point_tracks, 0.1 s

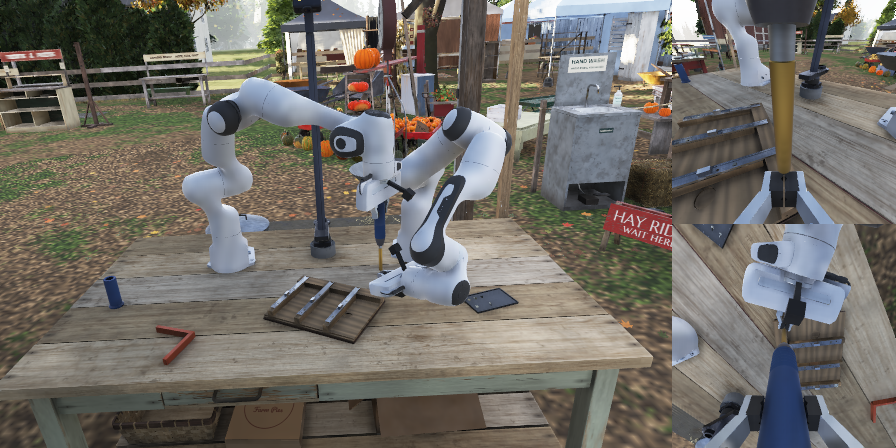R 127 -36 1315, 6 92 38, -56 34 -75, 32. L 146 155 1384, -63 -8 77, 75 -28 59, 1. Camera 798, -5 -92 -38
0: (377.7, 170.8, 1.269)
1: (382.9, 207.8, 1.334)
2: (374.1, 213.6, 1.295)
10: (412.6, 280.8, 1.292)
11: (385.0, 272.6, 1.390)
12: (380.1, 275.0, 1.378)

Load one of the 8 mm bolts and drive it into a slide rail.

0: (377.7, 172.3, 1.271)
1: (380.2, 211.0, 1.324)
2: (376.9, 213.2, 1.309)
10: (412.6, 280.4, 1.291)
11: (384.8, 272.2, 1.389)
12: (380.2, 274.5, 1.377)
